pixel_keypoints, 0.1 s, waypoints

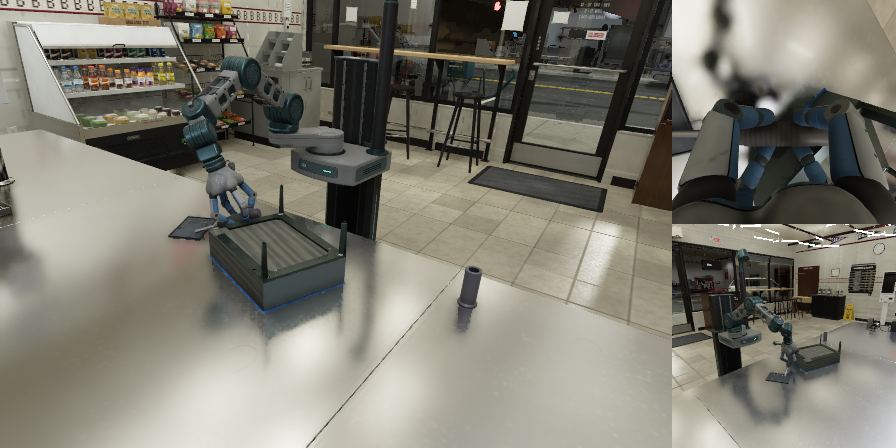R -282 -18 1292, 34 87 36, 59 10 -80, 41, tips 0 -30 155, 30 0 155, 0 30 155, -30 0 155. Base. Camera 1358, 5 -91 -41

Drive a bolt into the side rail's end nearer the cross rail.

R387436499399490496406493505t500519491i470498484m498470484r532498482 B500500500
